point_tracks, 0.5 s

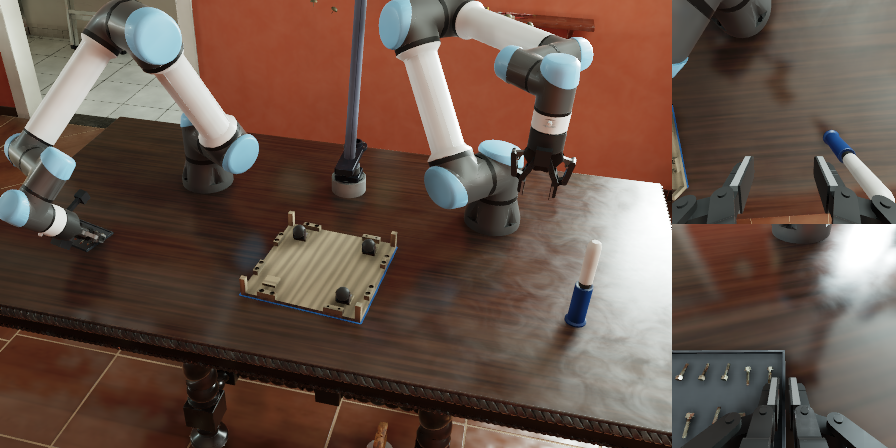R -624 31 1814, 34 25 91, 87 28 -41, 9. L 444 -80 1546, -1 83 56, 94 19 -27, 56. Camera 1075, 1 -83 -56
0: (61.9, 223.7, 1.706)
1: (90.2, 233.4, 1.820)
2: (98.4, 236.7, 1.808)
10: (545.8, 138.4, 1.478)
11: (553.8, 190.1, 1.536)
12: (518.8, 183.9, 1.556)

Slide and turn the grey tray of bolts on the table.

0: (62.3, 223.7, 1.706)
1: (91.6, 233.9, 1.819)
2: (97.3, 236.2, 1.810)
10: (545.8, 138.4, 1.478)
11: (553.8, 190.1, 1.535)
12: (518.8, 183.9, 1.556)
